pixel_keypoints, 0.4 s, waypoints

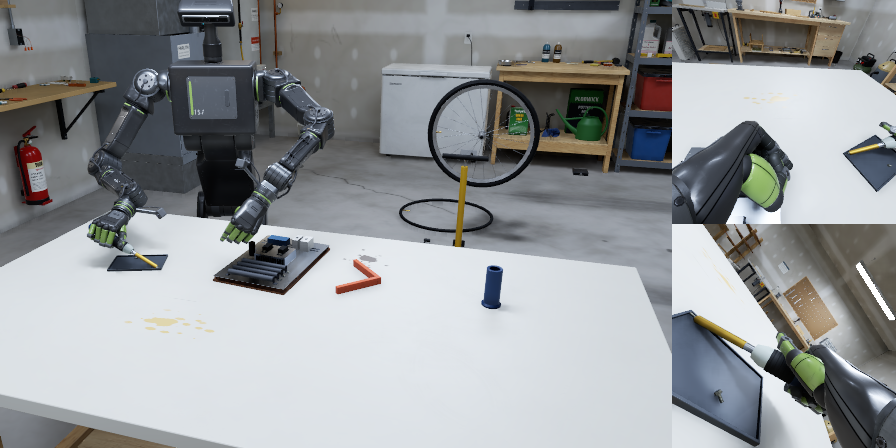R -651 90 1656, -29 94 -15, 5 -15 -99, 0, tips 65 97 78, 21 30 70, 5 29 61, -11 28 55, -27 37 70. L -305 38 1613, -62 66 41, 11 -45 89, 0, tips 21 -44 80, 17 -47 124, 6 -44 74, -10 -40 66, -22 -38 60. Base. Camera 1476, 0 -93 -36

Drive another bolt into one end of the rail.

R283486495272547506267547501t499499502i500500497m500502498r500501498l500500497 L413475500389517500387522500t500500500i500500500m500500501r500500500l500500500 B500500500
